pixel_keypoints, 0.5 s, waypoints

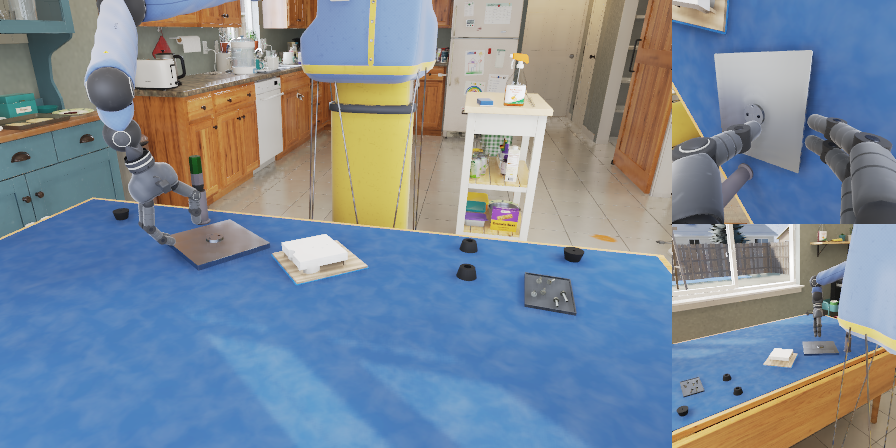R -384 7 1172, 29 77 57, -71 57 -40, 60, tips 0 -42 176, 15 40 178, -15 40 178. Base. Camera 522, 0 -93 -38

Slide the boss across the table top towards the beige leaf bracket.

R326467516364509516334540514t500499500i500500500m500500500
